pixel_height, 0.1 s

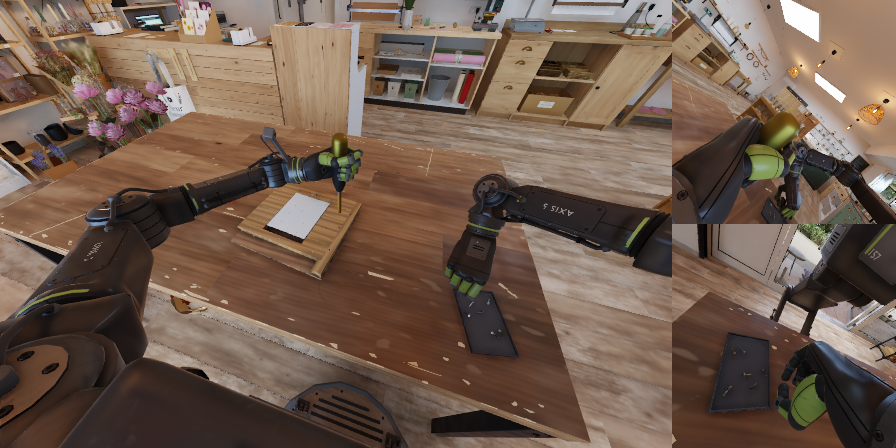R 302 483 251, 10 99 -5, -51 1 -86, 0, tips 18 37 107, 19 57 108, 6 43 74, -10 40 66, -21 39 60. L 53 276 422, 73 -8 -68, -66 19 -73, 0, tips 36 -65 102, 20 -35 72, 5 -33 72, -9 -29 69, -20 -28 67. Base. Head 17 47. Camera 545, 0 73 68, 100 0 0

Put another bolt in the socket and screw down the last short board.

R468291057504482498500t500500500m500500500r500500500l500500500 L360167269501500501501t497493495i501492481m500489482r499487480l499489480 B500500500 E500500
